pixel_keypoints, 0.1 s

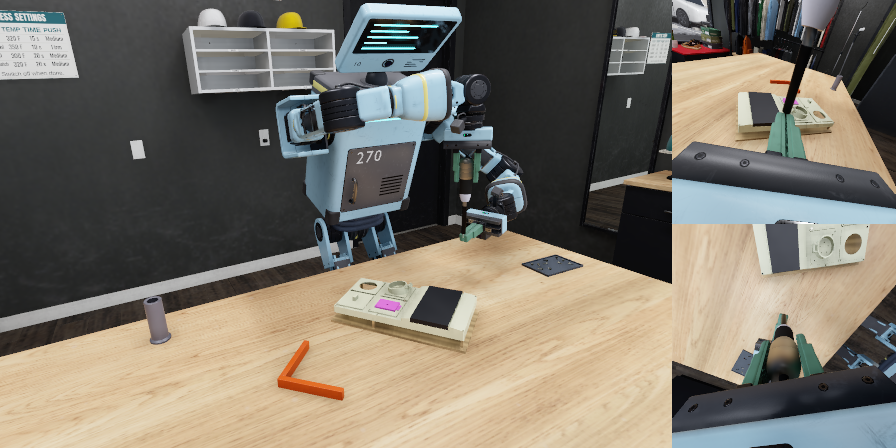R 328 -118 1000, 6 95 31, -93 -6 36, 34. L 344 34 1056, -72 40 -57, -67 -20 71, 1. Base. Camera 1294, -5 -95 -31

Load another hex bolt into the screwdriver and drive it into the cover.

R630356500632428506624428494 L650491500625517497630519503 B500500500
